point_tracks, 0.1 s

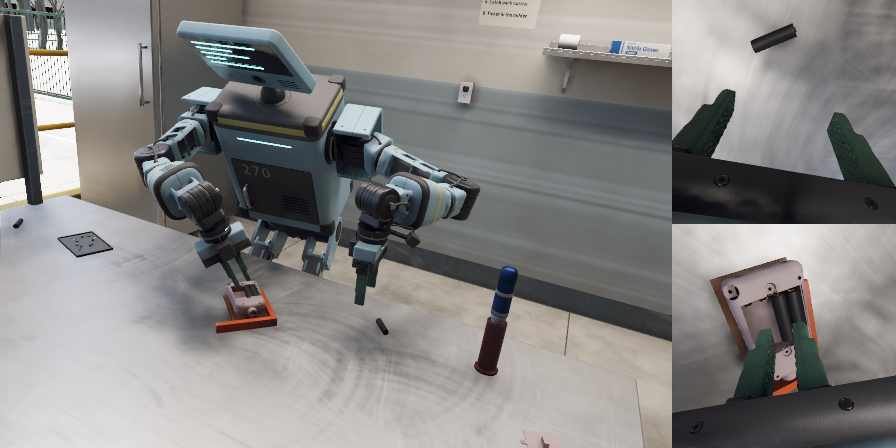R -219 124 1131, 31 82 48, 87 -45 20, 17. L 65 145 1078, -9 93 35, -33 30 -89, 81. Base. Camera 603, 10 -93 -35
0: (217.5, 234.8, 1.073)
1: (232.5, 280.6, 1.127)
2: (247.1, 273.1, 1.134)
10: (371.3, 238.8, 1.036)
11: (358.1, 299.2, 1.033)
12: (370.9, 279.8, 1.123)
base: (0.000, 0.000, 0.000)

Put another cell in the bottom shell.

0: (217.8, 234.9, 1.073)
1: (232.7, 280.7, 1.127)
2: (247.3, 273.1, 1.135)
10: (379.8, 243.3, 1.041)
11: (372.8, 303.5, 1.040)
12: (373.1, 283.6, 1.126)
